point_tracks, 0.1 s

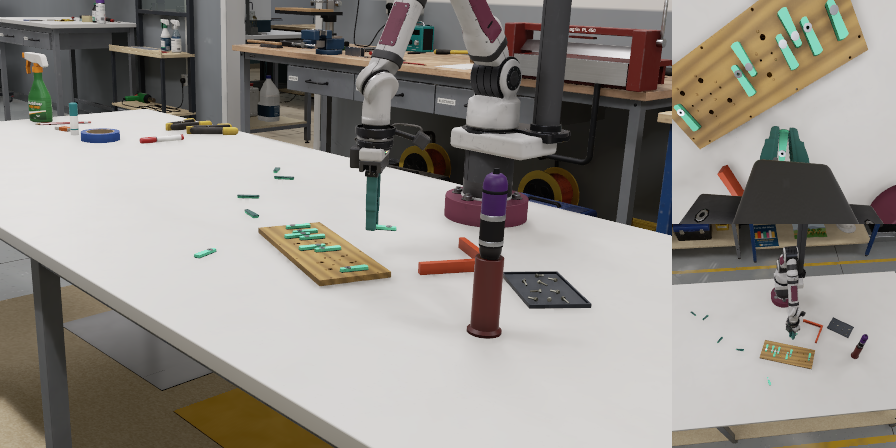R 64 -4 1477, -2 96 28, 23 -26 94, 13. Camera 1213, 2 -96 -27
0: (373.6, 154.8, 1.444)
1: (369.4, 223.4, 1.462)
2: (372.8, 218.6, 1.493)

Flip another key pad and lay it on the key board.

0: (356.7, 148.3, 1.408)
1: (354.8, 218.6, 1.427)
2: (355.2, 214.3, 1.455)
